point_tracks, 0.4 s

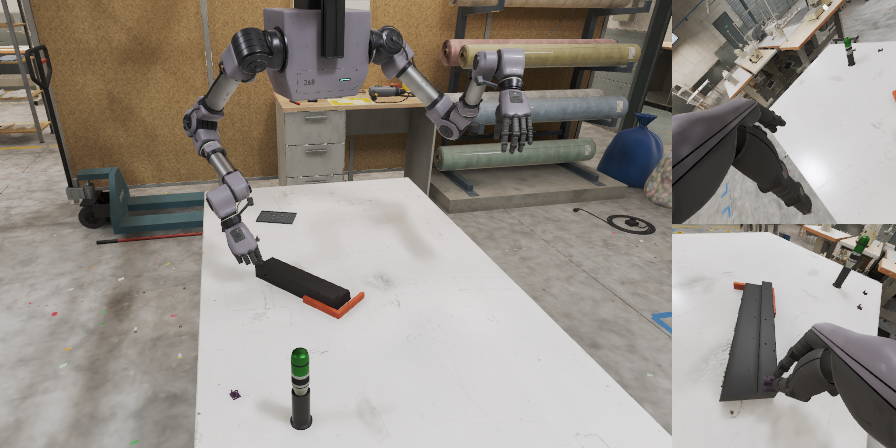R -246 115 1459, 20 71 67, 47 53 -70, 0, tips 14 39 124, 21 53 126, 5 44 68, -11 41 61, -27 38 55. L 461 -228 1296, -1 89 45, 4 -45 89, 96, tips 15 12 123, 26 -105 124, 5 -106 125, -16 -106 122, -40 -102 103. Base. Camera 831, 2 -89 -45
0: (243.5, 233.0, 1.378)
1: (255.2, 257.9, 1.466)
2: (257.4, 261.7, 1.452)
3: (0.014, 0.039, 0.124)
4: (0.021, 0.053, 0.126)
5: (0.005, 0.044, 0.068)
6: (-0.011, 0.041, 0.061)
7: (-0.027, 0.038, 0.055)
10: (509.3, 96.9, 1.242)
11: (495.8, 134.8, 1.348)
12: (507.4, 147.2, 1.244)
13: (0.015, 0.012, 0.123)
14: (0.026, -0.105, 0.124)
15: (0.005, -0.106, 0.125)
16: (-0.016, -0.106, 0.122)
17: (-0.040, -0.102, 0.103)
base: (0.000, 0.000, 0.000)

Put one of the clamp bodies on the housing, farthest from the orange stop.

0: (243.5, 232.9, 1.378)
1: (254.9, 257.5, 1.468)
2: (257.7, 262.1, 1.450)
3: (0.015, 0.031, 0.124)
4: (0.022, 0.060, 0.126)
5: (0.005, 0.044, 0.071)
6: (-0.011, 0.040, 0.064)
7: (-0.027, 0.037, 0.057)
